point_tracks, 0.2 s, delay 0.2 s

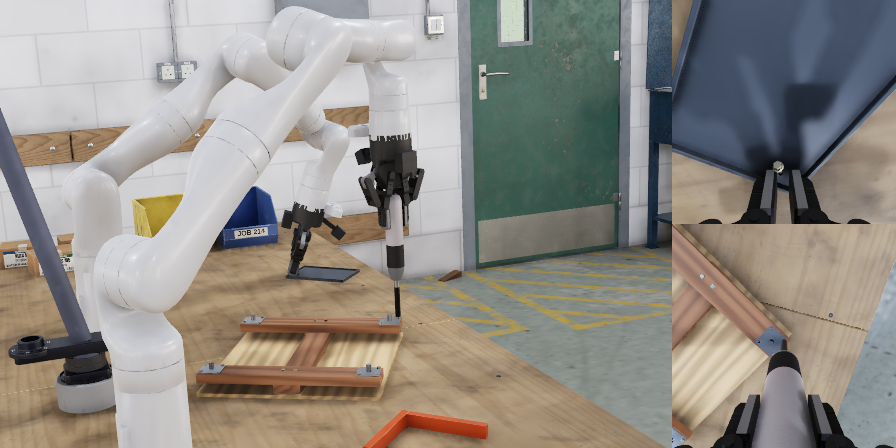R 104 -18 1719, 5 97 22, 82 -17 54, 32. L -97 95 2223, -26 95 18, 8 21 -97, 9. Camera 584, -5 -98 -21
0: (389.8, 147.2, 1.693)
1: (381.1, 215.4, 1.706)
2: (403.7, 210.8, 1.733)
10: (306.3, 214.6, 2.202)
11: (293.6, 265.0, 2.209)
12: (293.1, 261.9, 2.238)

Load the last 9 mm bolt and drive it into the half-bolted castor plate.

0: (390.0, 150.6, 1.693)
1: (388.0, 217.3, 1.714)
2: (396.8, 215.6, 1.725)
10: (306.3, 211.2, 2.199)
11: (293.6, 261.7, 2.206)
12: (293.0, 258.5, 2.235)
